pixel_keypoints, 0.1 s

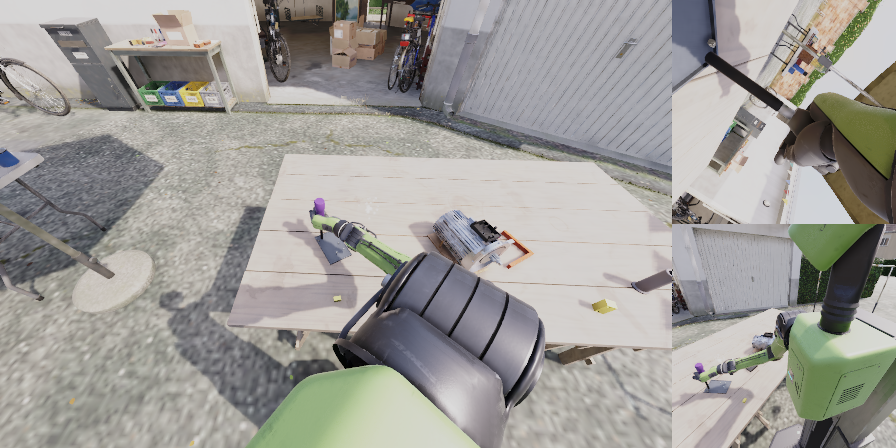R -62 -62 873, -16 -72 67, -98 18 -5, 0, tips 10 57 120, 19 43 118, 5 46 75, -9 35 63. Base. Head -48 50. Camera 762, 0 -64 -77

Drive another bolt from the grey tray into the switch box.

R487508496486473497481475497t512526485i502491495m500499497r500502498 B500500500 E500500
